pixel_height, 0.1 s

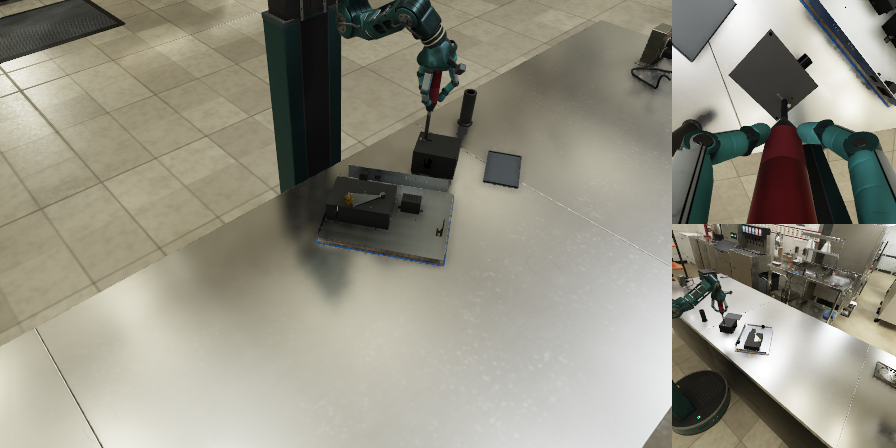R 250 723 1233, 0 100 0, -100 0 2, 28, tips 0 -23 151, 19 11 152, -19 11 152. Base. Camera 932, 0 69 72, 100 0 0

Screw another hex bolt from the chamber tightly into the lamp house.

R431096208500500500485t500526486i480476484m524474479 B500500500
